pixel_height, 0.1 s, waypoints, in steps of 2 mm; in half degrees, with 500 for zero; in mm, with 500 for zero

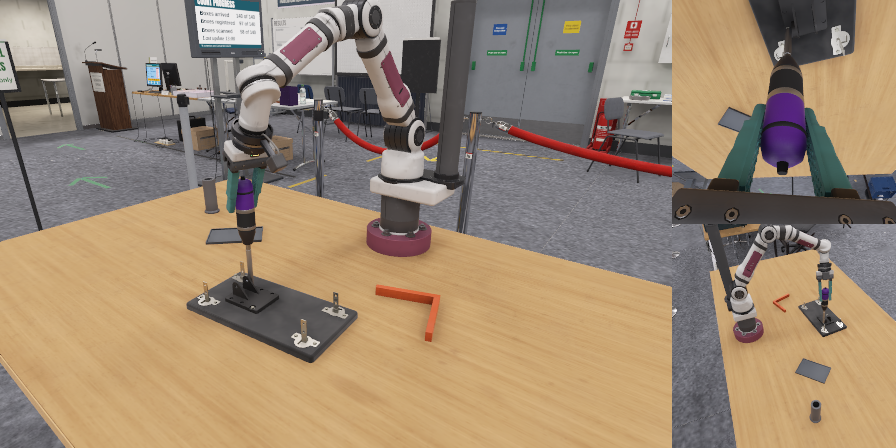R -184 271 774, -25 91 32, -80 -1 -60, 36. Camera 1232, 0 38 93, 100 0 0

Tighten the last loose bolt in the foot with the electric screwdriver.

R241205478501499500490
